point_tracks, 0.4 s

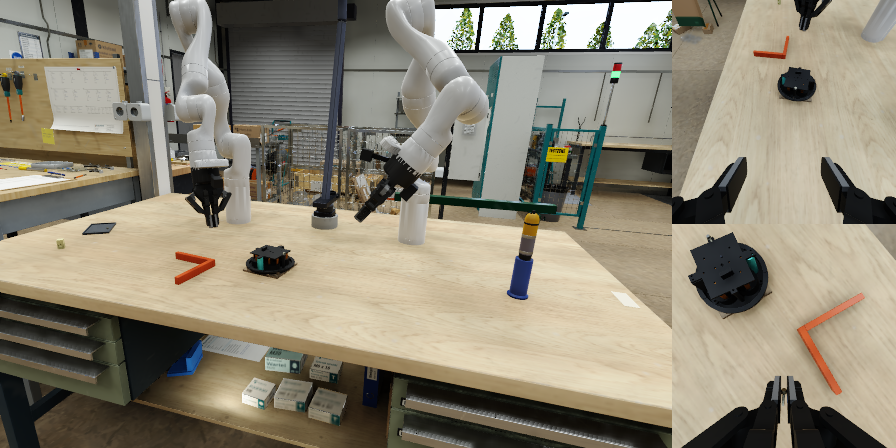R -353 -15 1042, 11 99 9, -79 15 -59, 6. L 67 -31 843, -62 69 38, 26 -27 93, 76. Camera 410, 3 -96 -29
0: (205.1, 175.7, 1.030)
1: (215.7, 217.2, 1.049)
2: (206.7, 218.5, 1.034)
10: (399.8, 170.8, 0.798)
11: (367.8, 204.8, 0.887)
12: (360.2, 214.7, 0.798)

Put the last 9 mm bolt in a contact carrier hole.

0: (207.9, 177.4, 1.020)
1: (223.3, 217.9, 1.035)
2: (217.3, 219.4, 1.019)
10: (399.8, 170.8, 0.798)
11: (367.9, 204.8, 0.887)
12: (360.2, 214.7, 0.798)
